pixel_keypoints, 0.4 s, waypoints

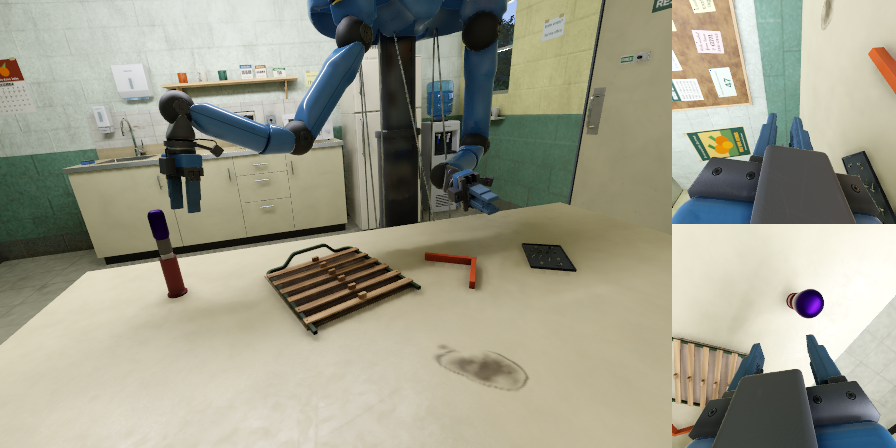R -364 -44 770, -3 97 22, -83 -15 54, 62. L 368 -48 759, 22 43 -88, 27 84 48, 22. Base. Camera 412, -8 -94 -33

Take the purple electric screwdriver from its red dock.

R326383479331464465325457491 L624444500 B500500500
